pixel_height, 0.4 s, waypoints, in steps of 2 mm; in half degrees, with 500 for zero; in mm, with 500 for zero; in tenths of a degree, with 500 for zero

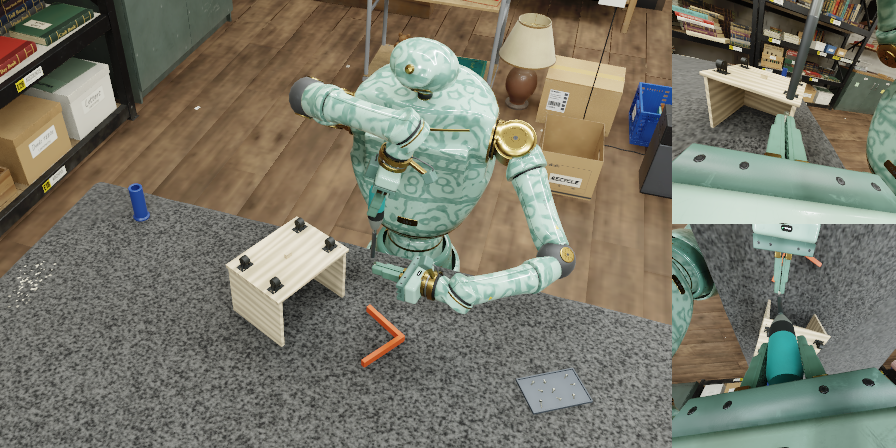R 100 953 1143, -26 97 4, -16 0 -99, 37. L 120 1144 1134, -86 13 49, 49 0 87, 2. Base. Camera 2087, 1 66 75, 100 -2 0

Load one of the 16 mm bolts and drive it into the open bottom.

R373203567500500500463 L377267472500500500498 B500500500
